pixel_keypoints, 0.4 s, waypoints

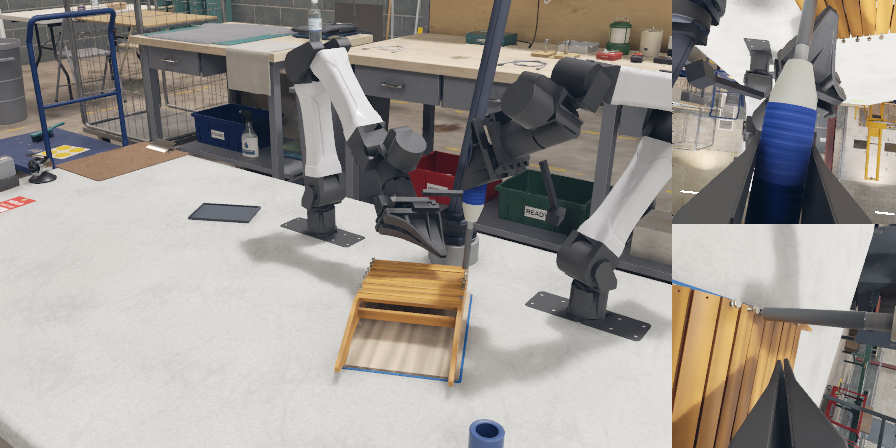R 181 47 1216, 20 79 -58, 26 -62 -74, 3. L 228 -67 1165, -63 22 74, -71 20 -67, 37. Camera 618, -2 -92 -38

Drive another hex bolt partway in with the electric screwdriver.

L695412499626446503642438497
